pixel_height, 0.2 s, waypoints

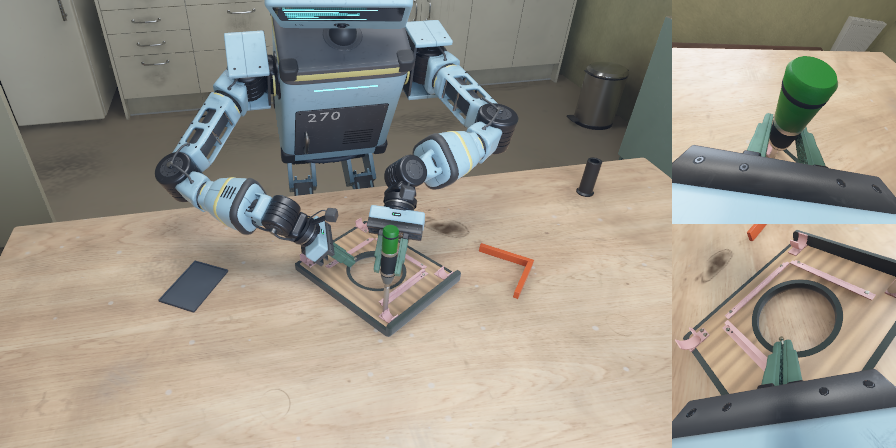R 21 840 969, 72 69 6, 9 -1 -100, 2. L 95 716 802, -22 55 -81, -97 -1 26, 31. Base. Camera 876, -1 60 80, 100 1 0

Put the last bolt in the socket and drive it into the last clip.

R348260032500500501499 L387261175500500501469 B500500500
